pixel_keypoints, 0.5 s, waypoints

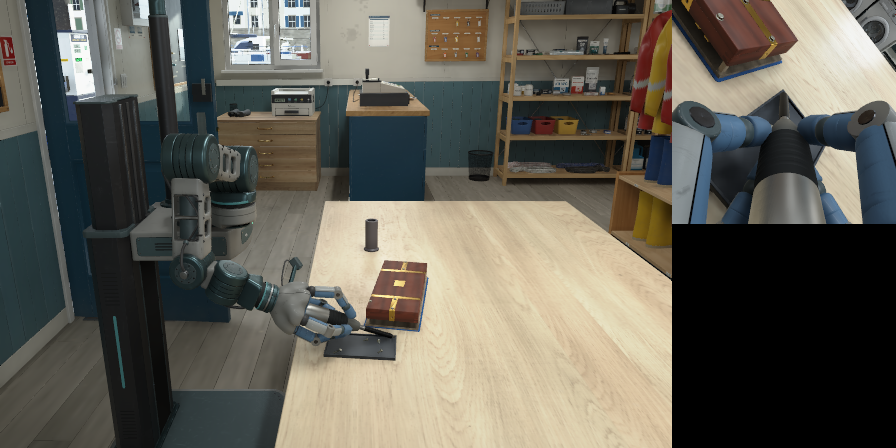R 15 213 1219, 90 37 24, 13 31 -94, 23, tips 0 -26 155, 28 0 156, 0 16 156, -15 0 156. Base. Camera 1374, -1 -95 -30

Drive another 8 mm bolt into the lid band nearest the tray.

R441617494492641489494650501t499526486i460490474m496469478r536490472 B500500500
